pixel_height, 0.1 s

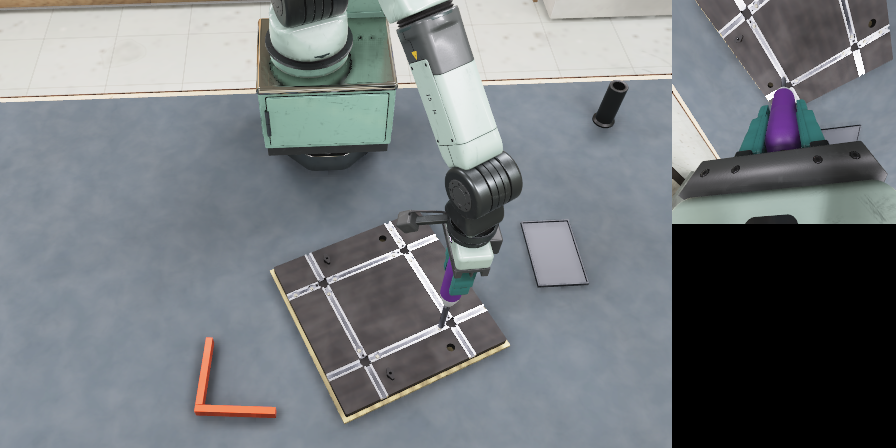R 186 874 531, 0 100 0, -9 0 100, 34. Camera 1071, 0 81 58, 100 0 0

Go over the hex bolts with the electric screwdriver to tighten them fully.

R455276192500500500490
